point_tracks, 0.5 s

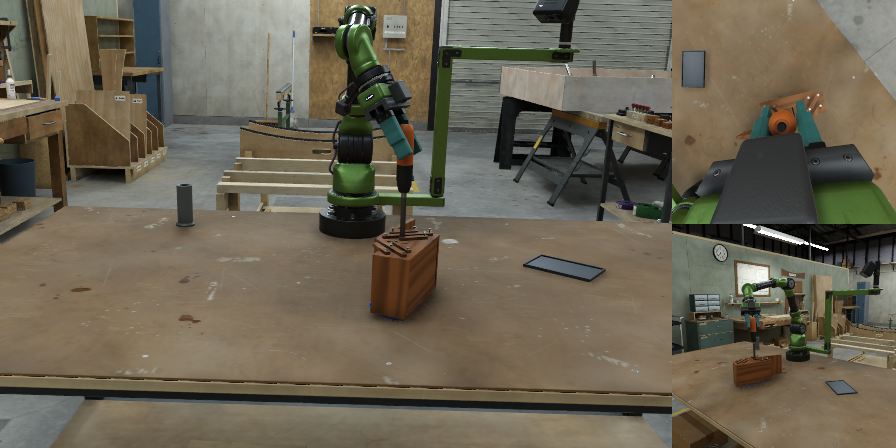R 129 -134 1220, 45 89 -4, -47 20 -86, 34. Camera 473, 3 -96 -26
0: (377.1, 89.2, 1.224)
1: (412.8, 147.0, 1.243)
2: (401.2, 150.1, 1.196)

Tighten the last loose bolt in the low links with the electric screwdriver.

0: (378.2, 86.4, 1.222)
1: (410.0, 145.5, 1.226)
2: (405.7, 146.6, 1.209)
